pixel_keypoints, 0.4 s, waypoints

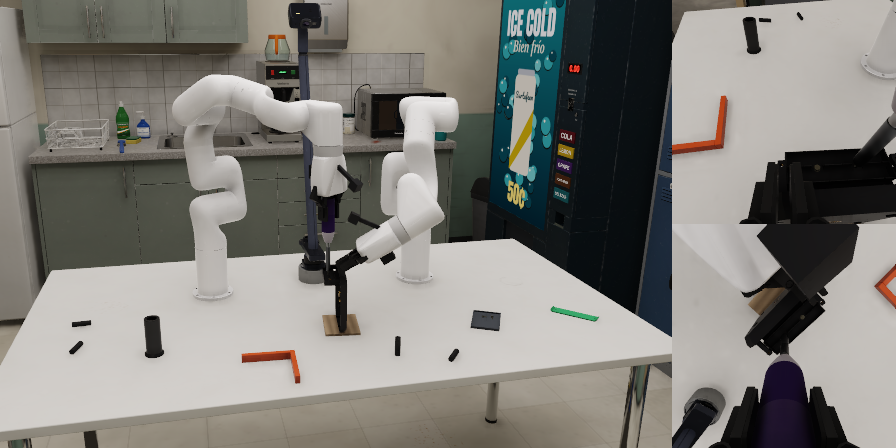R -20 -37 1748, 1 96 29, -65 22 -73, 35. L 27 102 1716, -84 52 13, -3 -28 96, 8. Camera 785, 0 -96 -28

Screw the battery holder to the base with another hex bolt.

R492410500494475493490477507 L548521500509553502509560498
